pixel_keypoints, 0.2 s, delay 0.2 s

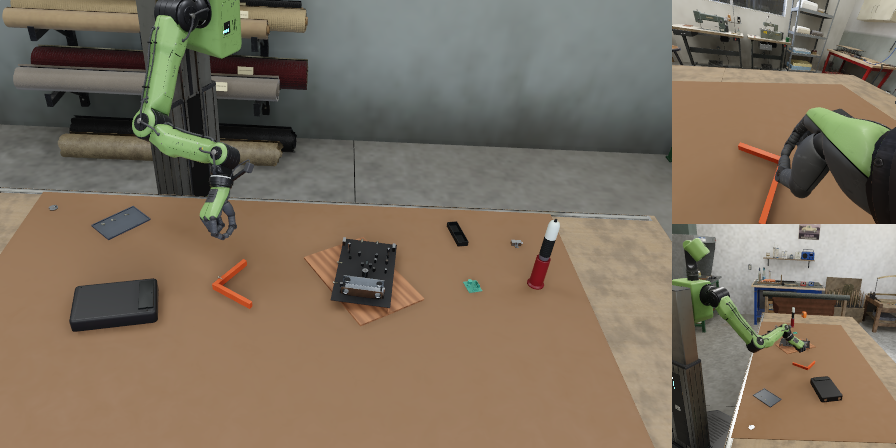R -292 38 1688, 29 88 38, -55 48 -68, 0, tips 18 39 106, 19 51 108, 7 45 63, -11 43 56. Base. Camera 1953, 4 -80 -60

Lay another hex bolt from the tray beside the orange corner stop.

R376466505t501507496i501495497m500500500r500500500 B500500500
